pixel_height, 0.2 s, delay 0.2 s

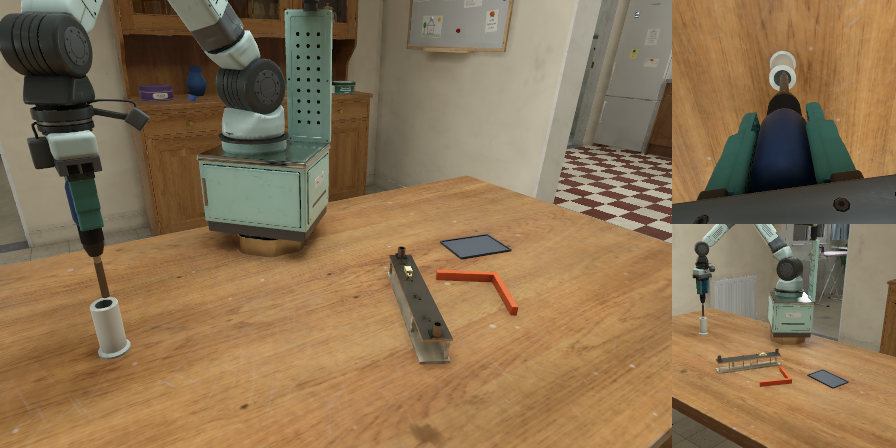R -352 232 552, 0 100 0, 61 0 -79, 37. Camera 472, 1 40 92, 100 -2 0

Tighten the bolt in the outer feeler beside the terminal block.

R137195265500463500464
